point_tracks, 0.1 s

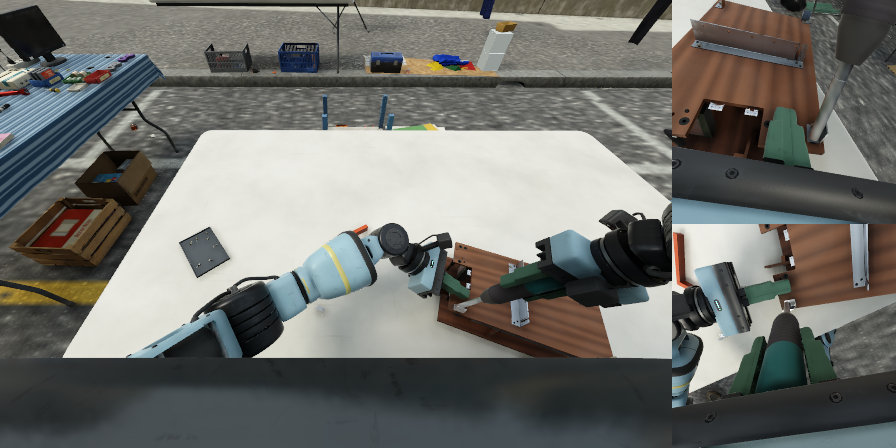R 308 106 402, -30 47 83, 86 50 3, 34. L 282 153 538, 83 55 10, -41 72 -56, 0. Base. Camera 609, 0 -62 -78
0: (608.4, 262.5, 0.303)
1: (505.3, 278.1, 0.402)
2: (532.6, 294.3, 0.403)
10: (418.4, 262.6, 0.526)
11: (460.3, 295.3, 0.532)
12: (461.4, 287.5, 0.543)
base: (0.000, 0.000, 0.000)

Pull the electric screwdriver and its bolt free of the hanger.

0: (615.5, 265.5, 0.305)
1: (517.0, 283.1, 0.404)
2: (526.6, 289.3, 0.405)
10: (416.7, 266.5, 0.538)
11: (455.4, 299.0, 0.550)
12: (456.5, 291.3, 0.561)
